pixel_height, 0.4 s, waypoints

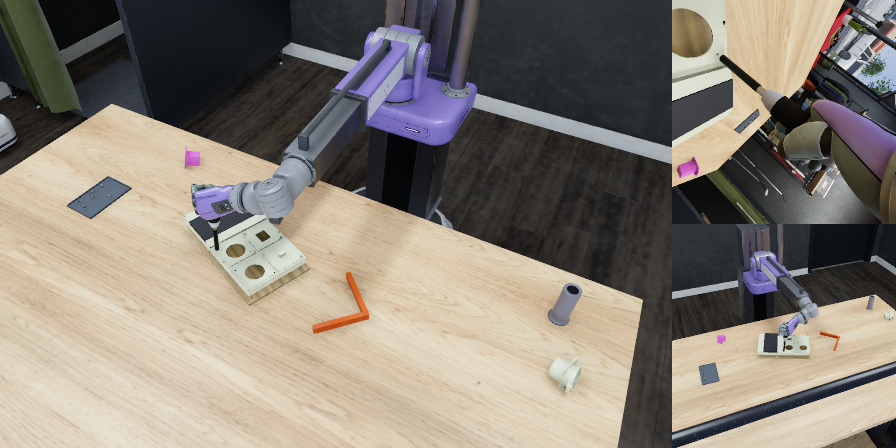R -299 827 923, -48 20 85, -80 28 -52, 0, tips 36 65 102, 19 32 74, 5 29 74, -8 26 70, -18 29 64. Base. Camera 1021, 1 71 71, 100 -1 0

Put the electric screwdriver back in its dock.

R216194197509500526500t498503498i501500485m500500500r500500499l503501498 B500500500
